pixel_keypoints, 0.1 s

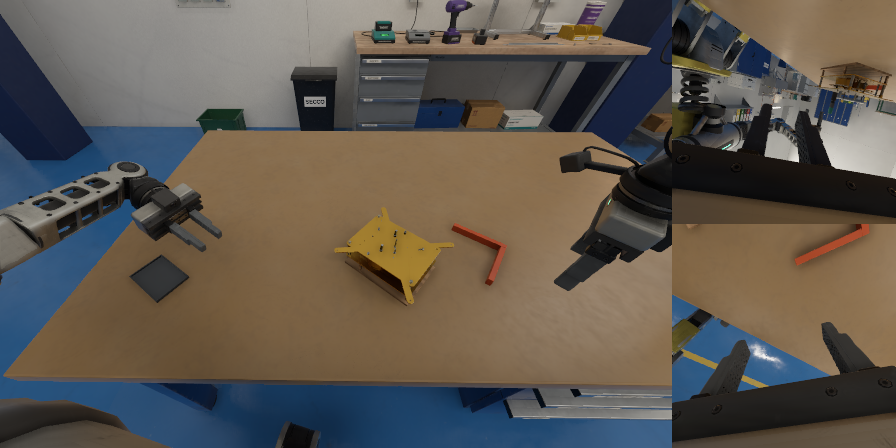R 366 60 385, -1 71 71, 72 -48 49, 83. L -249 28 487, 82 56 -11, 50 -61 61, 28. Base. Head 14 45. Camera 504, 0 -71 -71

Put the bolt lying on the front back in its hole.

R759458574699573557707519558 L326469501 B500500500
